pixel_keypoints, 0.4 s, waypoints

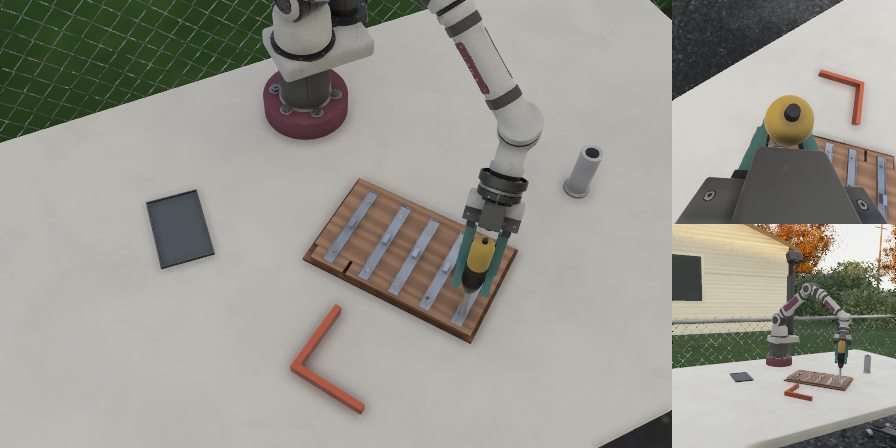R 203 89 1064, -22 92 32, -94 -28 19, 33. Camera 1071, 0 -56 -83

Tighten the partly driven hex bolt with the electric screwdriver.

R655478501640592505627585499
